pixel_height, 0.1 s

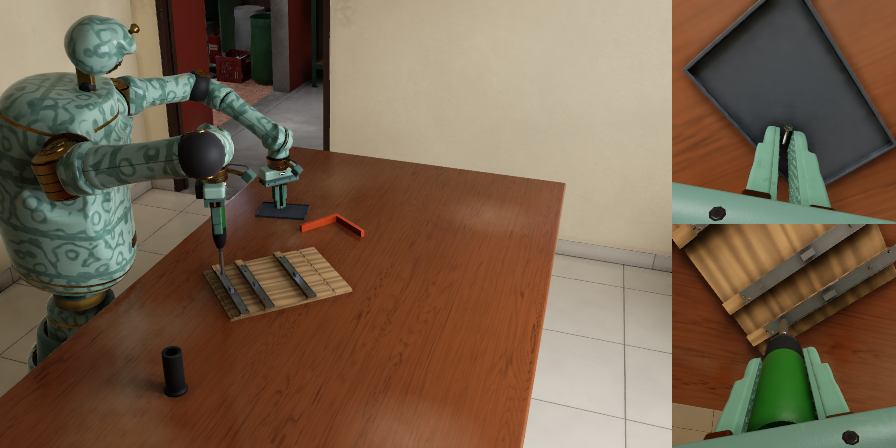R -277 777 1530, 1 100 0, 10 0 -100, 33. L -164 922 1964, 1 100 0, -85 0 -53, 9. Base. Camera 937, 0 45 89, 100 -1 0

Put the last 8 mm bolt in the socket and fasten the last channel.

R218224161500500500467 L279203015500500500501 B500500500
